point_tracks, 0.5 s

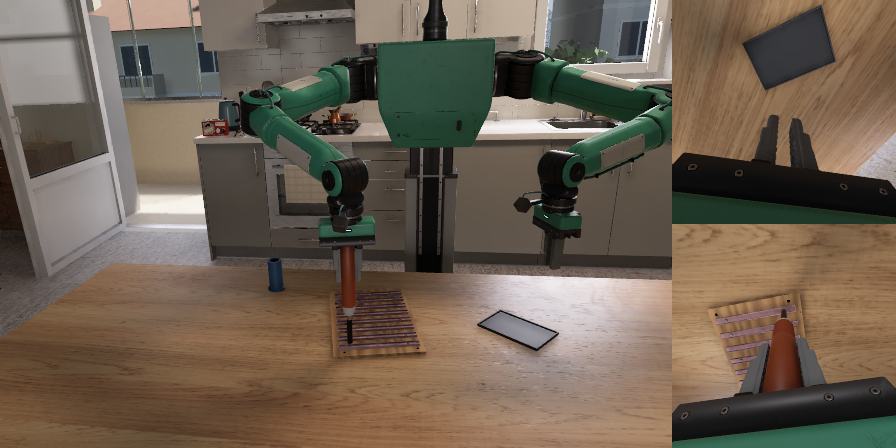R 25 106 1019, 4 95 32, -100 5 -3, 29. L 476 83 1087, 4 95 31, -13 -30 94, 14. Base. Camera 606, -4 -95 -32
0: (345.3, 219.1, 0.980)
1: (358.9, 273.5, 1.020)
2: (335.1, 274.7, 1.019)
10: (556.3, 208.6, 1.049)
11: (547.0, 258.0, 1.103)
12: (555.3, 263.7, 1.071)
base: (0.000, 0.000, 0.000)

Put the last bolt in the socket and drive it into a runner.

0: (345.1, 220.2, 0.980)
1: (351.7, 275.0, 1.019)
2: (342.0, 275.4, 1.019)
10: (556.4, 208.6, 1.049)
11: (547.0, 257.9, 1.103)
12: (555.4, 263.7, 1.071)
